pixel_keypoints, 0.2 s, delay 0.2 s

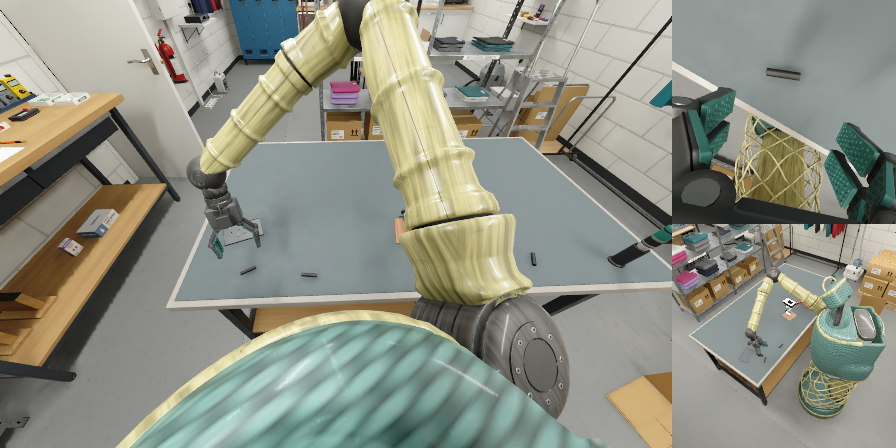R -292 69 677, 12 84 52, 93 -28 24, 97. Base. Head -35 49. Camera 695, 0 -65 -76

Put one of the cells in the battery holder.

R382502528385567503421529548 B500500500 E501500
